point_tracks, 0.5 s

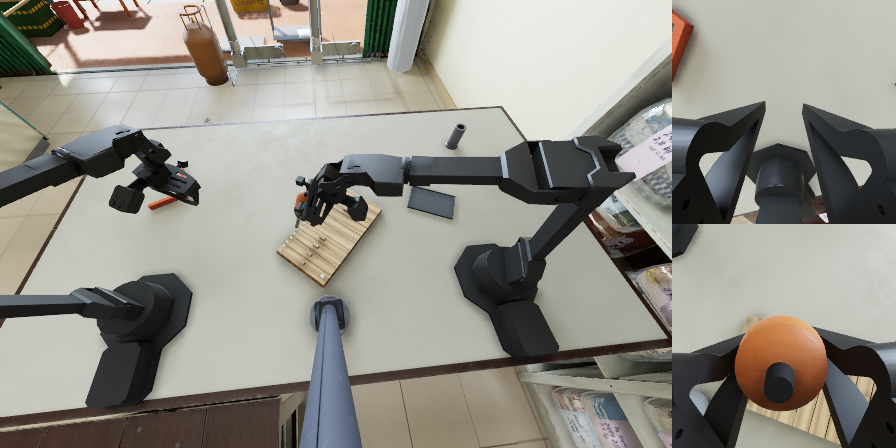R -86 -42 596, -55 28 78, 26 -84 48, 38. L -385 -60 615, 0 49 87, 92 35 -19, 34. Head -6 60. Camera 652, 0 -50 -87
0: (326.0, 187.5, 0.502)
1: (297.6, 215.8, 0.582)
2: (305.0, 197.5, 0.610)
10: (158.2, 168.3, 0.510)
11: (196.3, 203.5, 0.610)
12: (180.0, 196.8, 0.620)
head: (-0.099, 1.047)

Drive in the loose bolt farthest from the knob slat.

0: (323.1, 186.7, 0.499)
1: (296.4, 215.1, 0.581)
2: (303.3, 198.3, 0.607)
10: (158.3, 168.4, 0.510)
11: (196.3, 203.5, 0.610)
12: (180.1, 196.8, 0.620)
